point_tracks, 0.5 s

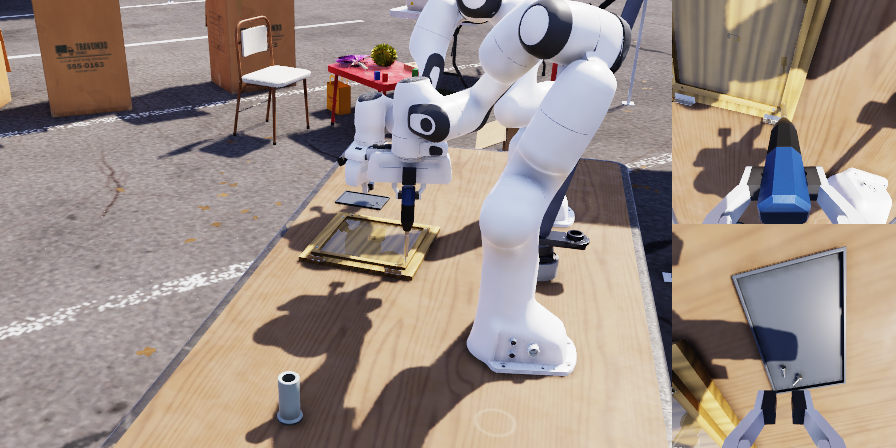R 98 -111 2212, 0 91 42, 56 -35 75, 13. L 176 -73 1779, 0 90 43, 99 4 -9, 32. Camera 901, 0 -90 -43
0: (368.2, 148.5, 2.161)
1: (364.6, 187.9, 2.200)
2: (370.3, 184.5, 2.224)
10: (409.4, 146.2, 1.727)
11: (418.3, 193.4, 1.777)
12: (396.7, 192.6, 1.782)

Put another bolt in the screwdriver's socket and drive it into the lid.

0: (368.3, 151.0, 2.164)
1: (364.7, 190.3, 2.203)
2: (370.4, 186.9, 2.227)
10: (409.3, 145.8, 1.727)
11: (411.6, 192.8, 1.778)
12: (403.3, 192.5, 1.780)
